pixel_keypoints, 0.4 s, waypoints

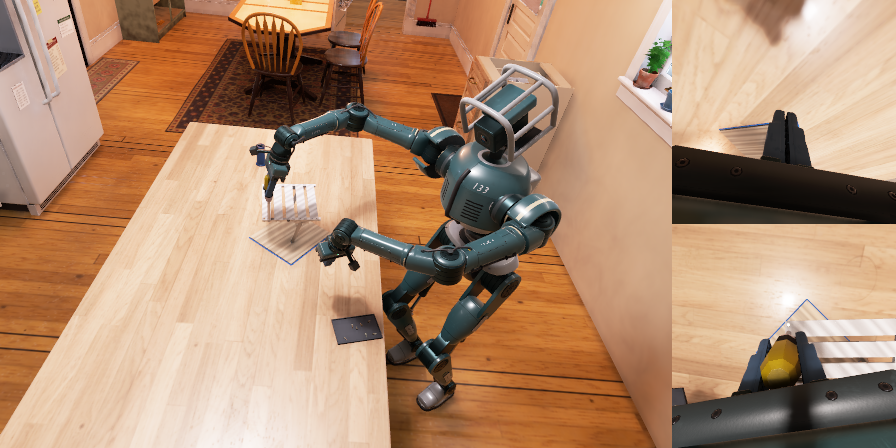R -235 -116 1530, -36 77 53, -31 -64 71, 28. L -27 125 1457, -27 50 83, -89 19 -40, 2. Base. Camera 1180, 9 -76 -64

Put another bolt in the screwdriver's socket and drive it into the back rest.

R441406502433454505430445499 L500528499489553502492552499 B500500500
